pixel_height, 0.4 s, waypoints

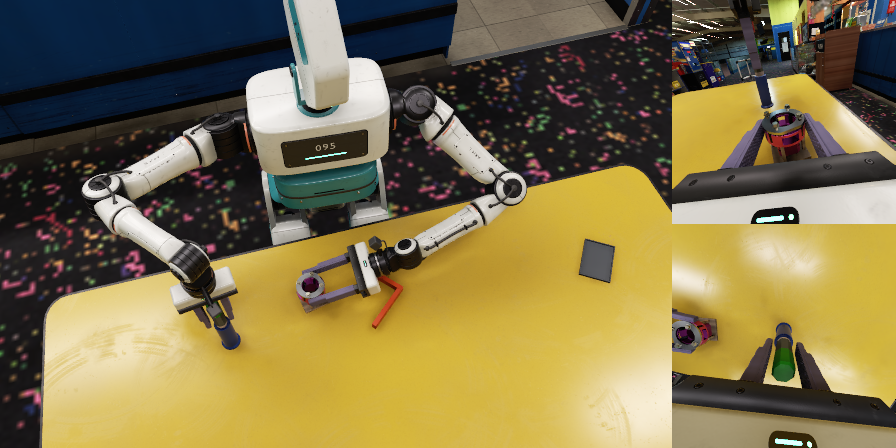R -331 1232 549, 0 100 0, -93 0 -37, 43. L -128 1317 665, -95 22 -22, -23 0 97, 72. Base. Camera 1379, -4 84 54, 100 5 0

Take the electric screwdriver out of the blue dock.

R218317147500500500490 L310286062500500500494 B500500500
